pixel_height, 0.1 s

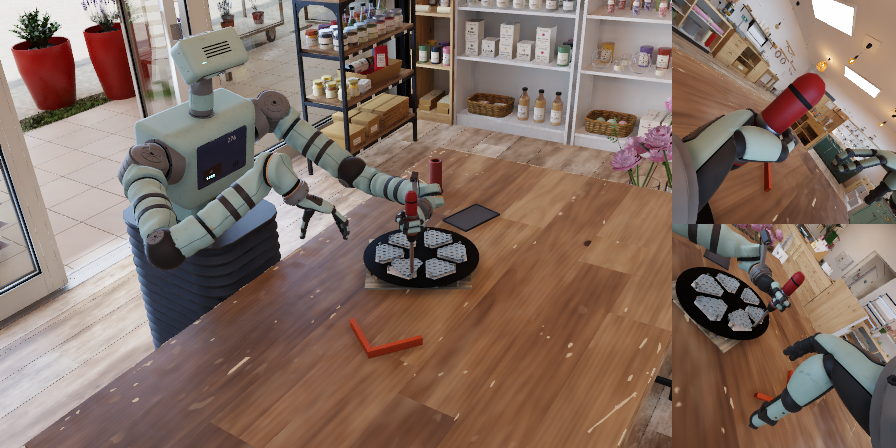R -83 790 1395, 1 100 0, 100 -1 -3, 81, tips 13 -11 103, 18 87 105, 3 89 105. L 82 815 1455, -87 -6 -49, -49 -8 87, 0, tips 29 -53 86, 17 -30 59, 5 -30 57. Base. Camera 1007, -3 48 88, 100 7 0

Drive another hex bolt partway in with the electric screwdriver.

R323233217t500500500i500501499m500500500 L394227191500486500500t499498499i501491489m500492491 B500500500
